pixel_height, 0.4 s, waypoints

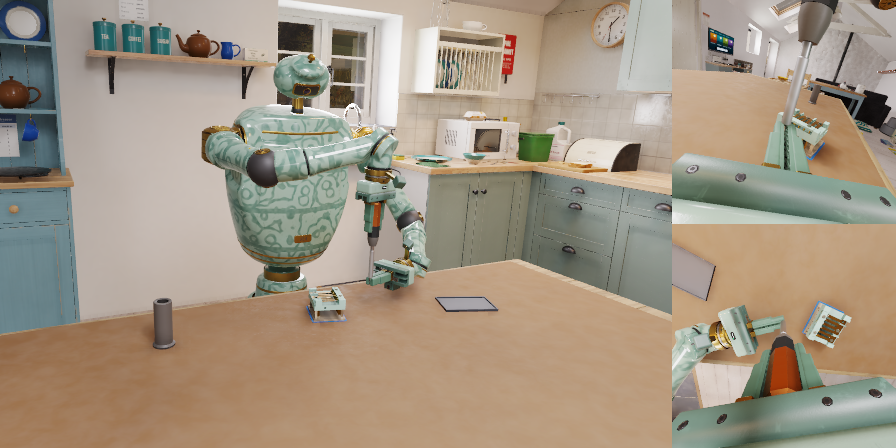R 110 324 1353, -3 100 1, -67 -1 -75, 29. L 116 473 1355, -67 0 -75, -75 0 67, 3. Base. Camera 549, 1 23 97, 100 -4 0

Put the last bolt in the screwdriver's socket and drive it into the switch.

R372225226500500499490 L371280077500500500515
